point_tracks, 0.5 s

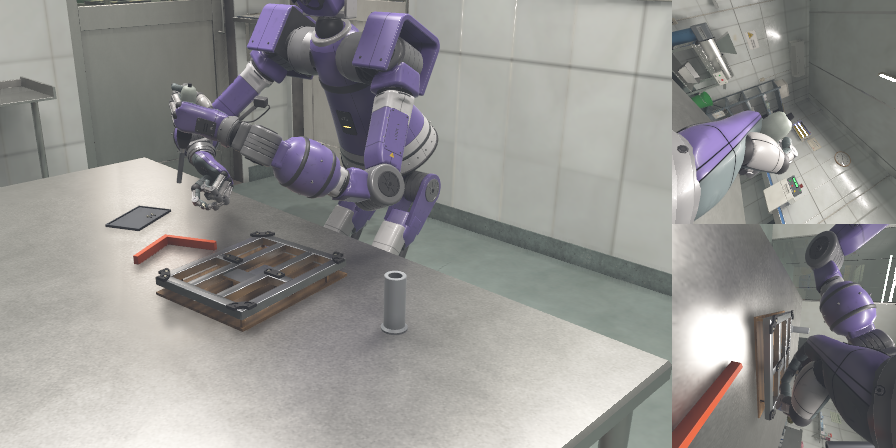R -291 -32 1608, -30 81 -50, 93 12 -35, 0, tips 17 40 106, 19 53 108, 7 44 71, -10 41 63. L -330 -276 1533, -50 -60 63, 82 -10 56, 0, tips 35 -65 102, 20 -39 67, 6 -38 66, -10 -35 60. Base. Camera 636, -1 -94 -35
0: (223.3, 166.5, 1.668)
1: (198.9, 208.0, 1.611)
2: (206.8, 209.0, 1.604)
3: (0.017, 0.040, 0.106)
4: (0.019, 0.053, 0.108)
5: (0.007, 0.044, 0.071)
6: (-0.010, 0.041, 0.063)
10: (199.6, 120.6, 1.457)
11: (182.4, 91.3, 1.538)
12: (173.4, 91.3, 1.527)
13: (0.035, -0.065, 0.102)
14: (0.020, -0.039, 0.067)
15: (0.006, -0.038, 0.066)
16: (-0.010, -0.035, 0.060)
base: (0.000, 0.000, 0.000)

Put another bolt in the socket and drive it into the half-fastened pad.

0: (219.4, 166.9, 1.674)
1: (199.5, 208.5, 1.611)
2: (207.8, 209.0, 1.605)
3: (0.017, 0.041, 0.106)
4: (0.019, 0.052, 0.107)
10: (199.2, 124.1, 1.453)
11: (181.9, 95.2, 1.535)
12: (172.8, 95.8, 1.524)
13: (0.035, -0.066, 0.102)
14: (0.021, -0.047, 0.058)
15: (0.005, -0.047, 0.059)
16: (-0.011, -0.044, 0.054)
